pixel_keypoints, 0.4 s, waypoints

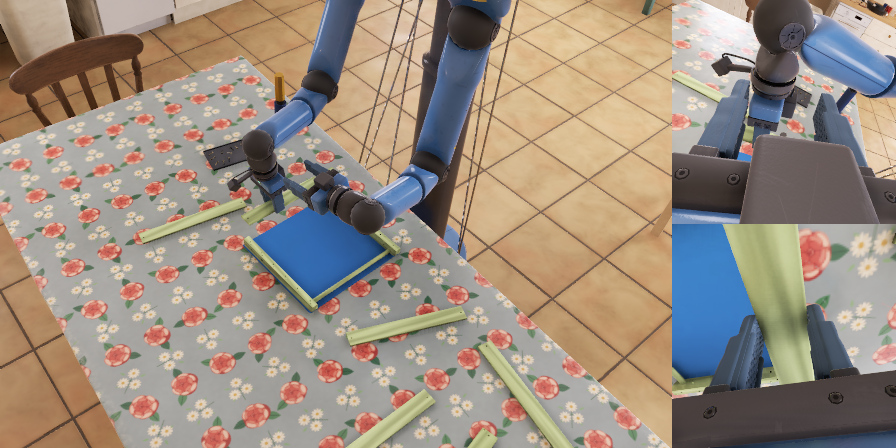R -167 -58 1791, 10 59 80, -65 -57 50, 39. L -86 -115 1570, -69 -44 57, 69 -63 36, 58. Base. Camera 1414, 2 -68 -74

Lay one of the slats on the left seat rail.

R431443521444491522435477518 B500500500
